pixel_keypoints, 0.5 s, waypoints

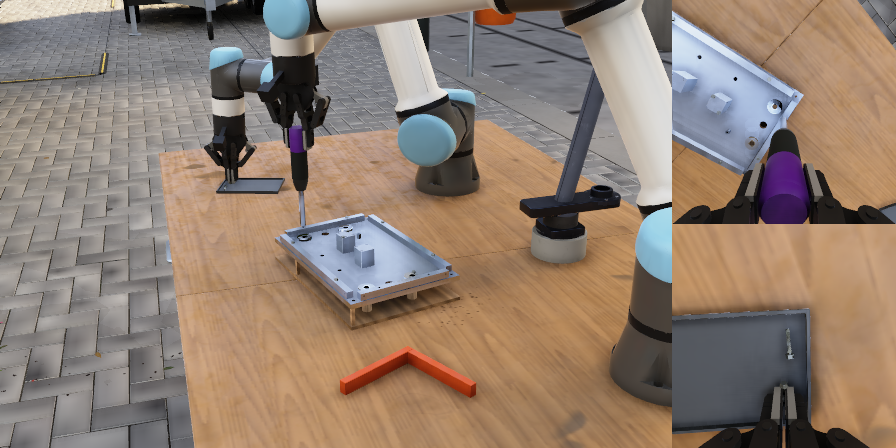R -253 -124 1924, 0 92 39, -99 -7 15, 2. L -68 -161 1443, 4 92 40, -85 -17 49, 31. Camera 1393, -4 -93 -38

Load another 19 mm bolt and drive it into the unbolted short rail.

R393351500398423500392422500 L457272501457368495466370506
